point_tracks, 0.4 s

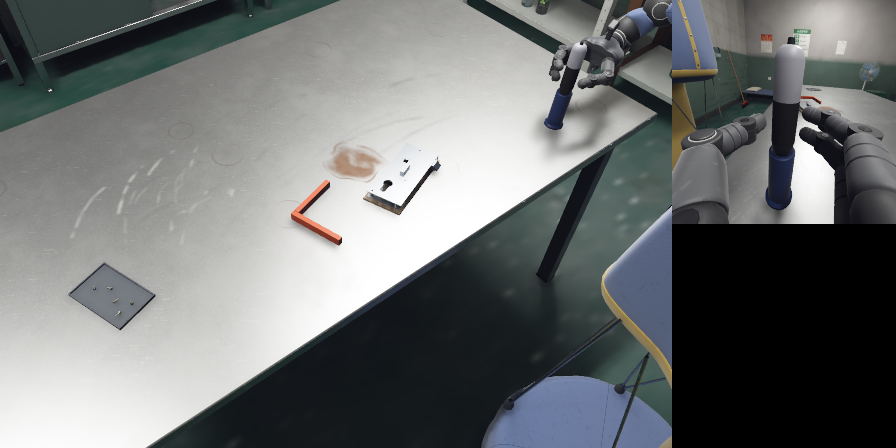R 571 -359 1433, -71 56 -43, -70 -54 46, 45, tips 0 -35 176, 15 33 178, -15 32 178. Base. Camera 997, 0 -65 -76
0: (596.7, 53.5, 1.484)
1: (582.7, 80.8, 1.418)
2: (559.0, 69.4, 1.448)
3: (0.000, -0.035, 0.176)
4: (0.015, 0.033, 0.178)
5: (-0.015, 0.032, 0.178)
base: (0.000, 0.000, 0.000)

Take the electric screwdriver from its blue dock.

0: (596.8, 53.3, 1.484)
1: (579.6, 79.1, 1.422)
2: (562.1, 70.7, 1.444)
3: (0.000, -0.025, 0.177)
4: (0.015, 0.024, 0.178)
5: (-0.015, 0.024, 0.178)
